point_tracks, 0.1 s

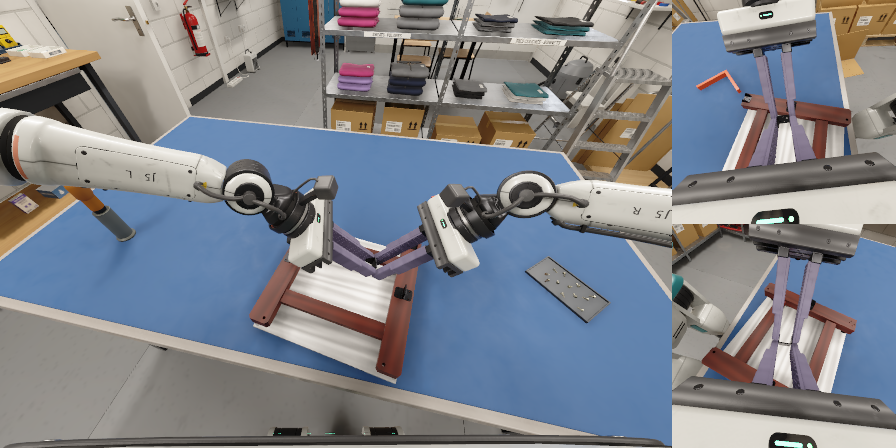R 84 84 475, -68 49 55, -1 -75 66, 23. L 58 75 465, 68 48 55, 0 75 -66, 23. Base. Camera 548, 0 -66 -75
0: (432.6, 237.9, 0.409)
1: (379.2, 275.1, 0.461)
2: (376.5, 256.3, 0.489)
10: (321.1, 233.3, 0.398)
11: (366.2, 271.7, 0.451)
12: (364.3, 252.6, 0.479)
base: (0.000, 0.000, 0.000)

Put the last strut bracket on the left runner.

0: (432.6, 238.0, 0.409)
1: (379.6, 278.5, 0.457)
2: (376.0, 253.5, 0.494)
10: (321.0, 233.2, 0.398)
11: (365.6, 266.3, 0.458)
12: (364.7, 257.4, 0.472)
